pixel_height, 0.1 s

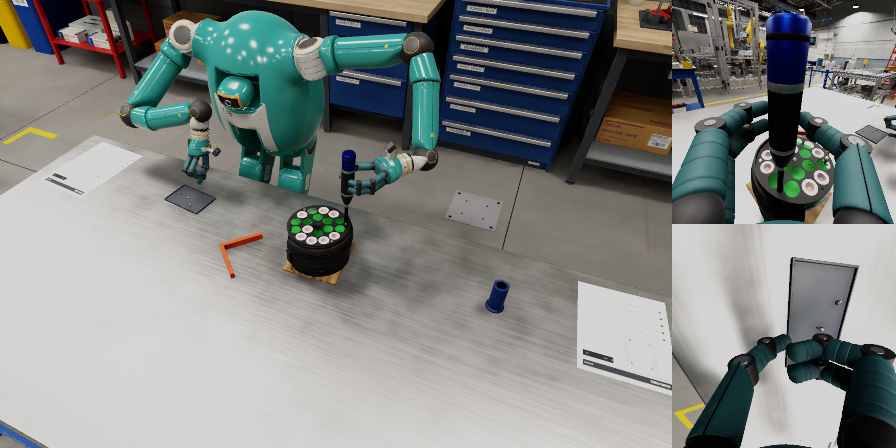R -475 968 1301, -14 94 -29, -41 -33 -85, 0, tips 0 0 146, 12 11 108, -12 11 109. L 30 737 981, -90 0 -44, -44 0 90, 28, tips 0 23 145, 12 -23 146, -12 -22 147. Base. Camera 1007, 0 67 74, 100 1 0

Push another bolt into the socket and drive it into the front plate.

R199178038t500499500i500501500m500500500 L348178275500500500485t500475489i500519493m500520492 B500500500
